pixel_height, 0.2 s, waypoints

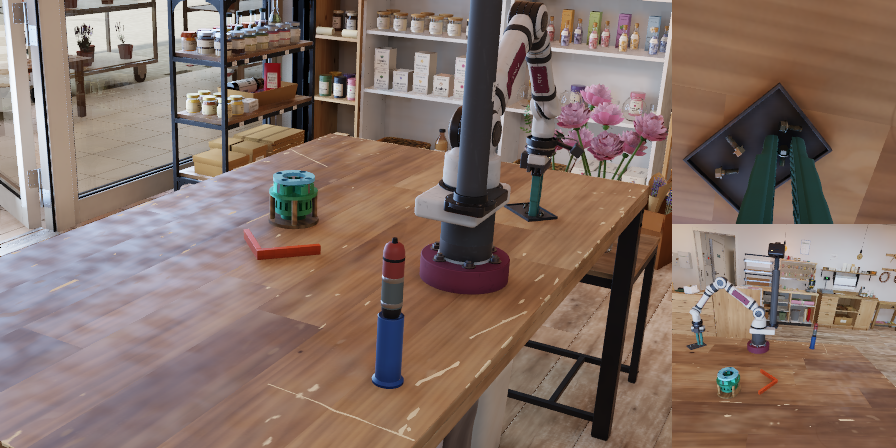R 479 648 1977, -1 100 0, -41 -1 -91, 11. Camera 665, 1 33 94, 100 -3 0

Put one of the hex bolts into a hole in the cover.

R533205025500500500489
